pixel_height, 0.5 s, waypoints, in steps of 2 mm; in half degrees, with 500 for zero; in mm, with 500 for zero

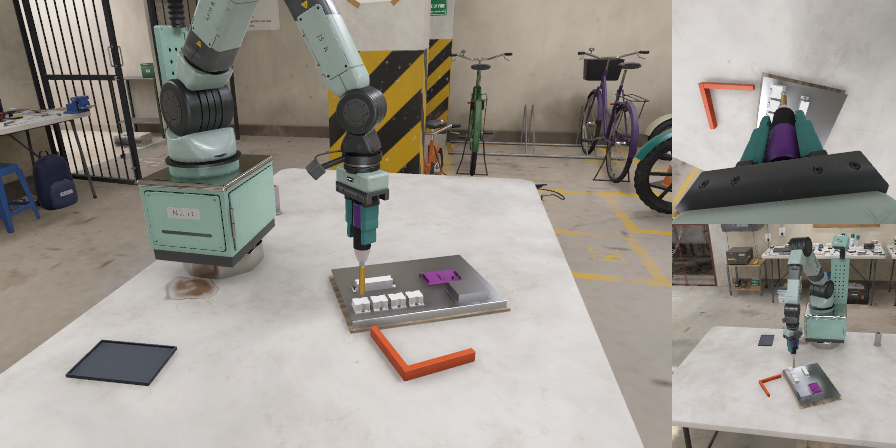R 39 340 793, -1 100 0, -56 0 83, 33. Camera 1271, -1 37 93, 100 2 0

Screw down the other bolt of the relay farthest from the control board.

R358235463500490500468
